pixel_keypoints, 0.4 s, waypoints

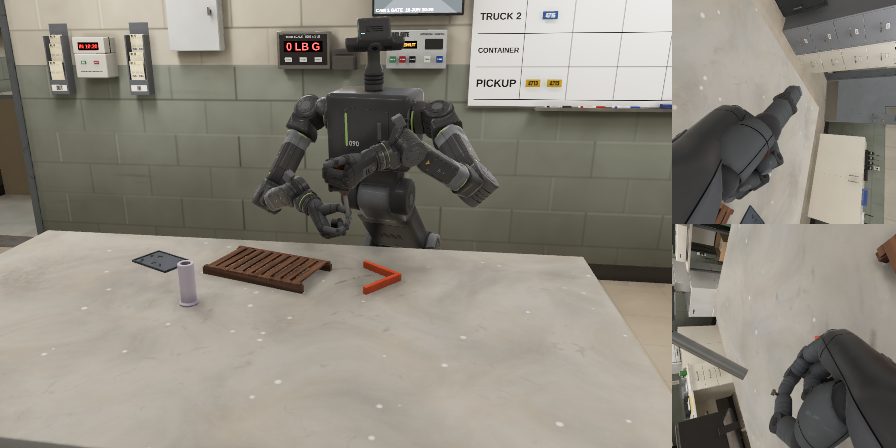R 44 -8 1494, 94 0 -35, -18 86 -48, 0, tips 18 39 106, 19 51 108, 6 45 63, -10 43 56, -22 42 51. L -47 -140 1307, -97 -19 13, 23 -81 54, 0, tips 68 -94 80, 22 -42 73, 5 -36 67, -11 -34 65, -29 -44 73. Base. Camera 618, -1 -95 -31

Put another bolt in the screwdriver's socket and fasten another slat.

R473492501516489500515499500t500503499i501495497m500500501r500500500l501499501 L529424512479407512476417512t497499500i500499496m500497496r500498498l500500499 B500500500
